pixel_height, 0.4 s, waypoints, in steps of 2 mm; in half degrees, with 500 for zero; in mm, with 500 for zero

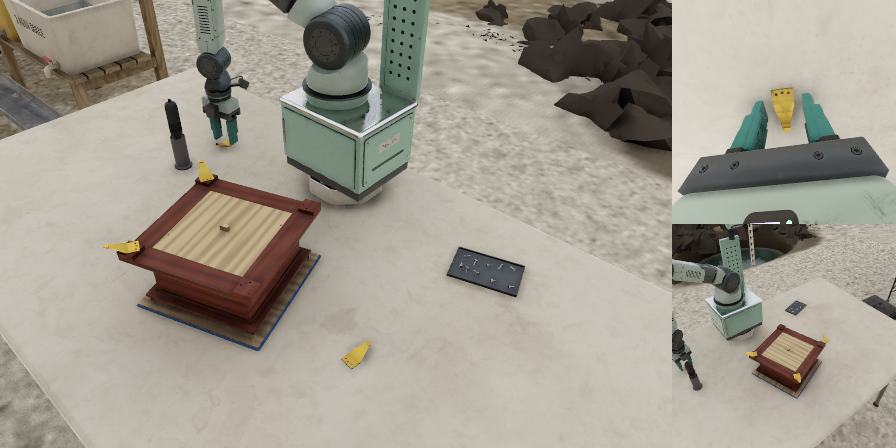R -316 795 1339, 0 100 0, 86 0 -51, 46. Camera 1583, 0 64 77, 100 0 0

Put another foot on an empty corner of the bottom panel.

R225138388500506500500
